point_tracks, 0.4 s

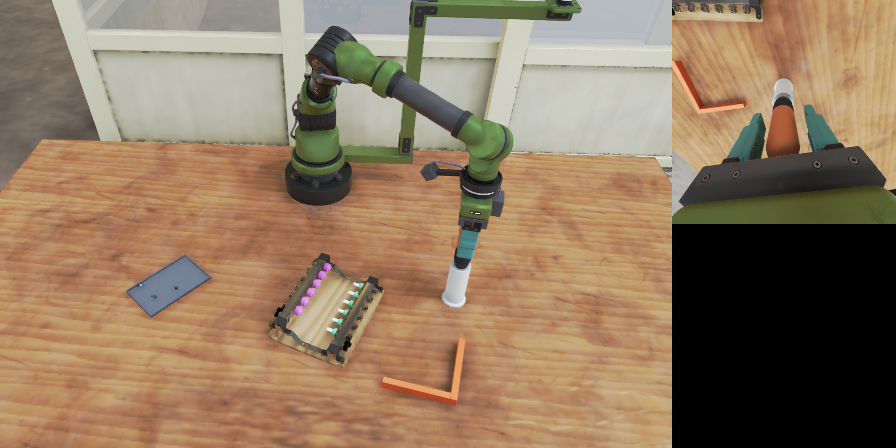R 243 29 1024, -1 74 68, 23 -66 72, 56. Camera 884, 0 -74 -68
0: (477.3, 188.4, 0.943)
1: (464.3, 252.8, 0.997)
2: (466.9, 225.2, 1.051)

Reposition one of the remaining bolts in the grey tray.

0: (480.9, 163.1, 0.906)
1: (467.1, 231.4, 0.959)
2: (470.1, 204.1, 1.014)
